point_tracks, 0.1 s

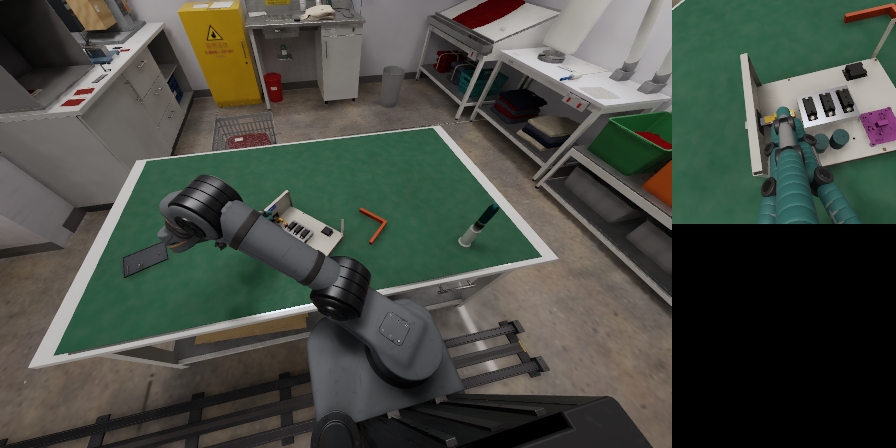R -247 -29 809, 45 -18 88, 88 -5 -46, 9. Base. Camera 771, 0 -60 -80
0: (239.4, 220.7, 0.704)
1: (263.8, 215.3, 0.816)
2: (269.7, 214.8, 0.802)
base: (0.000, 0.000, 0.000)

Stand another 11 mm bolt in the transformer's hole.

0: (244.5, 225.7, 0.733)
1: (267.8, 219.2, 0.844)
2: (273.0, 218.8, 0.831)
